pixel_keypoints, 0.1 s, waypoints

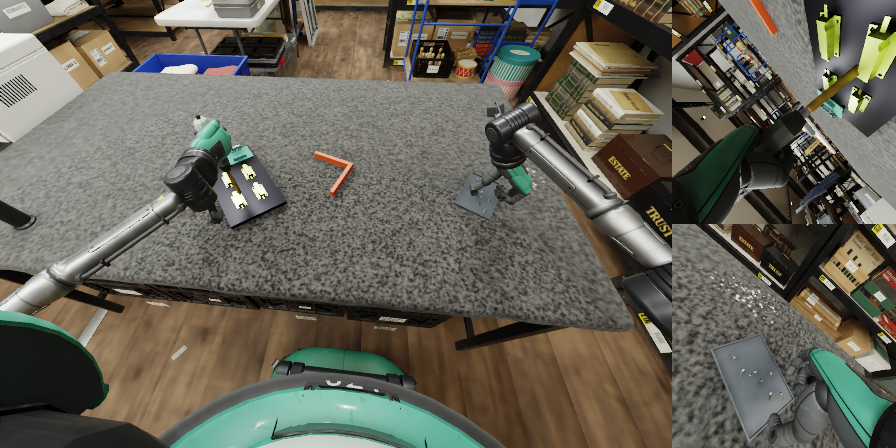R 393 -72 602, -16 53 83, 98 18 8, 40, tips 15 9 116, 15 84 117, 7 44 74, -10 40 66, -21 39 59. L -320 -202 536, -76 -49 43, -65 56 -52, 0, tips 34 -64 103, 20 -39 66, 5 -38 66, -10 -34 62, -22 -32 60. Base. Camera 509, -2 -55 -83

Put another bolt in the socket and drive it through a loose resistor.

R687405501640454501658460500t500500500m500500499r500500500l500500500 L391399507358373505367368505t500499499i501492492m500493492r500493492l500492489 B500499500
